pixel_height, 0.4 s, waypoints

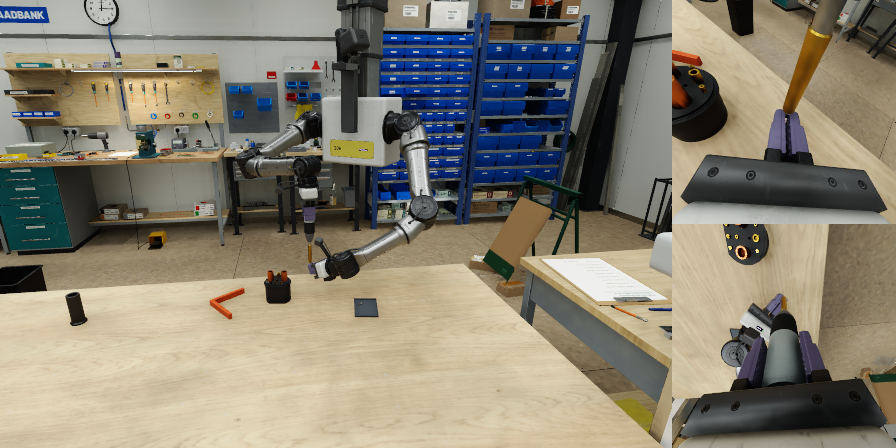R -99 405 1318, 0 100 0, -21 0 98, 37. L -89 606 1308, -69 36 63, 67 -1 74, 3. Base. Camera 689, 0 32 95, 100 1 0

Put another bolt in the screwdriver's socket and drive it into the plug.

R308214285500479500463 L312267084500500500497
